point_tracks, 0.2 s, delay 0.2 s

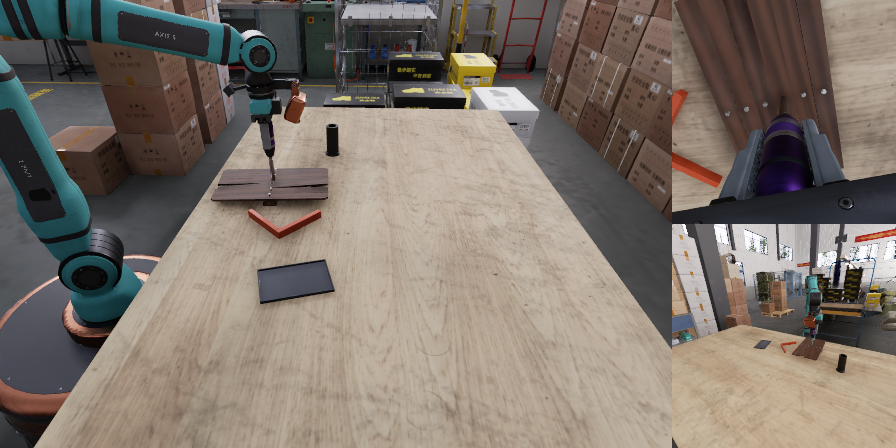R -181 -221 1061, 2 81 59, -1 -59 81, 33. Base. Camera 572, -1 -82 -58
0: (260.9, 95.2, 0.991)
1: (265.5, 144.4, 1.040)
2: (268.1, 136.0, 1.083)
base: (0.000, 0.000, 0.000)

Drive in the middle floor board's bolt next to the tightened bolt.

0: (261.4, 98.6, 0.997)
1: (266.3, 144.8, 1.059)
2: (267.3, 141.6, 1.075)
